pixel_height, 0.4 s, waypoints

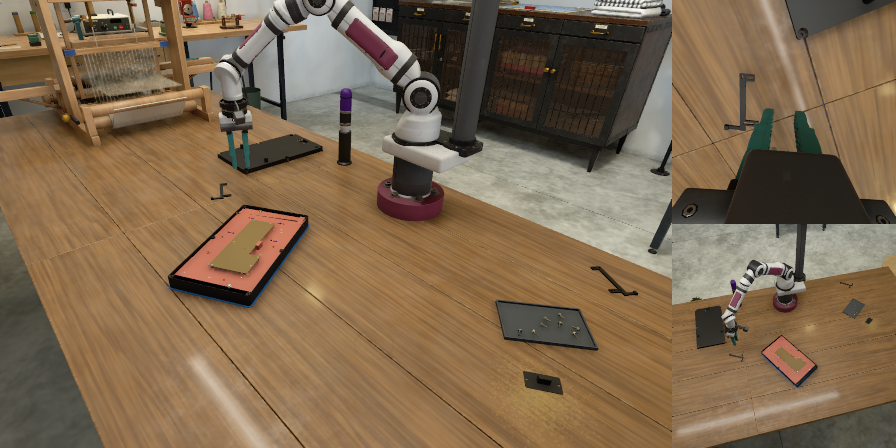R -255 465 1088, 1 100 2, 97 -1 26, 22. Camera 538, 1 52 86, 100 -1 0

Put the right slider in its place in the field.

R219177037498502500500
